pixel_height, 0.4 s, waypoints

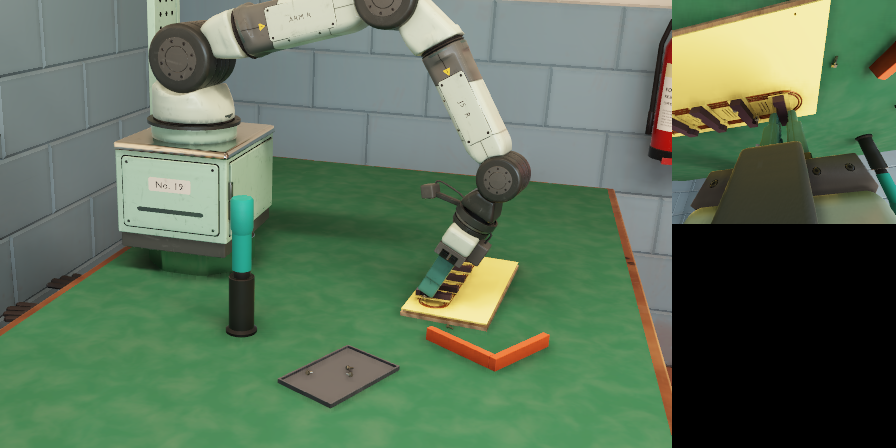R 177 511 1282, -42 89 17, -36 0 -93, 13. Camera 552, 1 31 95, 100 -4 0

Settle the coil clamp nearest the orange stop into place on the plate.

R429286038500500500498
